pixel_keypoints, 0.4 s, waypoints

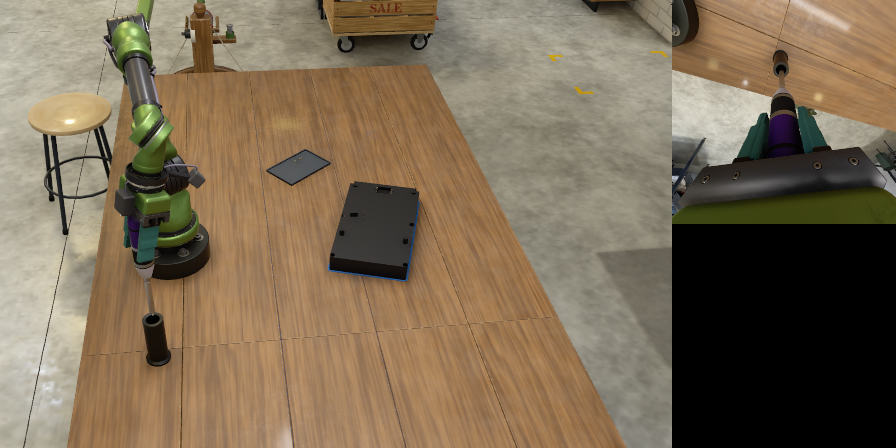R -342 40 1345, -21 85 48, 62 50 -61, 39. Camera 1902, 3 -79 -61

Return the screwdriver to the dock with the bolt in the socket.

R311487526299562523311584528
